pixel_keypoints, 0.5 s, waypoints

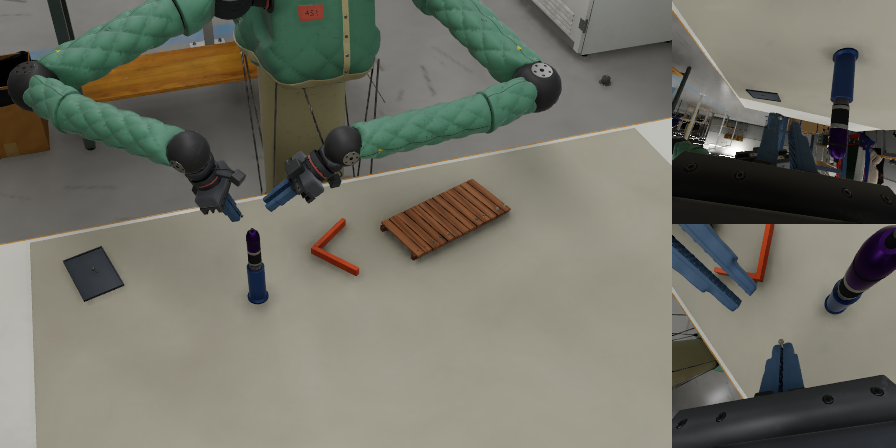R -227 -21 1790, 36 61 71, -14 79 -60, 2. L -145 -48 1785, -79 58 21, 29 65 -70, 13. Base. Camera 1357, 1 -74 -68

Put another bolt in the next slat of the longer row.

R393429498419476498420482499 B500500500
